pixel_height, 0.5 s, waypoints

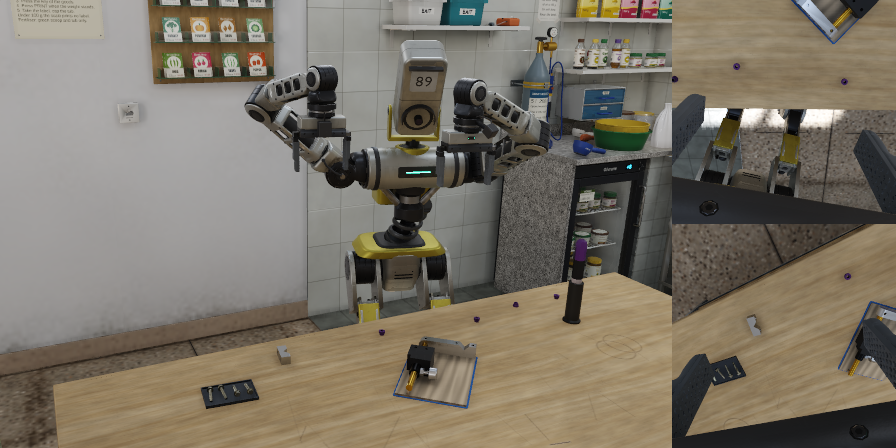R -32 335 1546, 0 100 0, 98 0 22, 110. L 311 358 1501, 0 100 0, -98 0 -22, 110. Base. Camera 779, 0 30 95, 100 -1 0

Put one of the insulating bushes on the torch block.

R328166444500495500500 L471179422500494500500 B501500636
